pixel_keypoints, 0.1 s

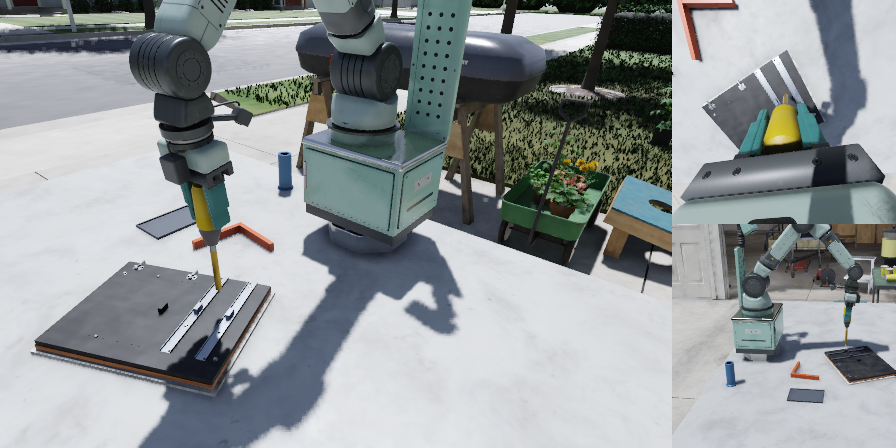R -195 -15 655, 4 81 59, 83 30 -47, 38. Camera 527, 3 -88 -48

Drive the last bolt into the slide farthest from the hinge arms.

R352403457361504458384519462
